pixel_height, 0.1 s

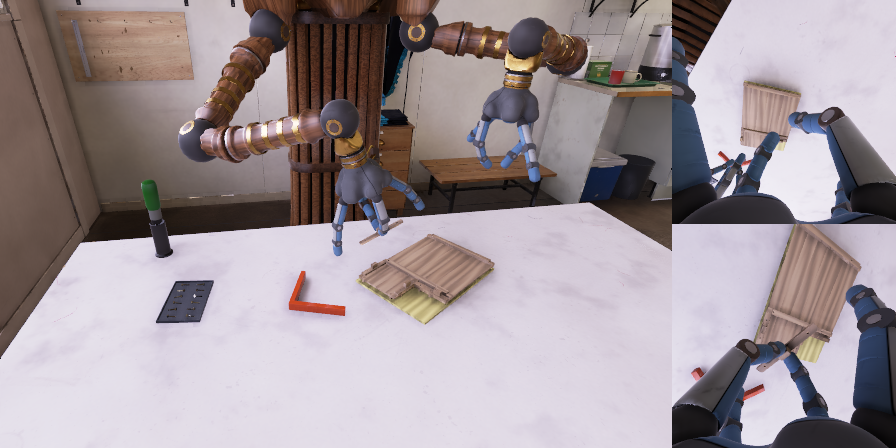R 111 474 853, 36 93 6, 36 -7 -93, 3, tips 0 -11 178, 116 0 177, 0 12 178, -116 0 177. L 409 343 963, -4 100 -1, 98 4 19, 26, tips 0 23 179, 146 0 157, 0 -23 179, -146 0 158. Base. Camera 629, 1 48 88, 100 -1 0

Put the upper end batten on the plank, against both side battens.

R378232144508532512497t500507495i500500500m500489494r499500500 L499160287502500496499t500500500i500500500m500500500r500500501 B500500500
